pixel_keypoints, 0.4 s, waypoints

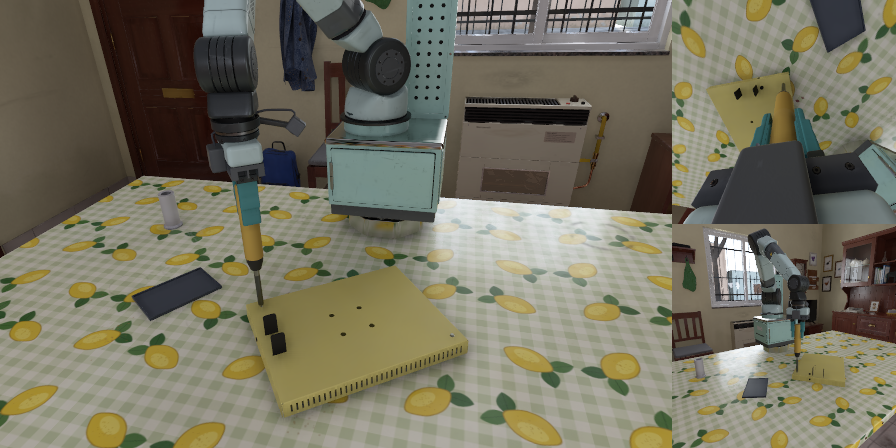R -140 -20 702, 4 88 46, -38 -42 83, 31. Camera 1282, -4 -88 -46

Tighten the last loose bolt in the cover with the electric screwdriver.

R402377505414489523411481486
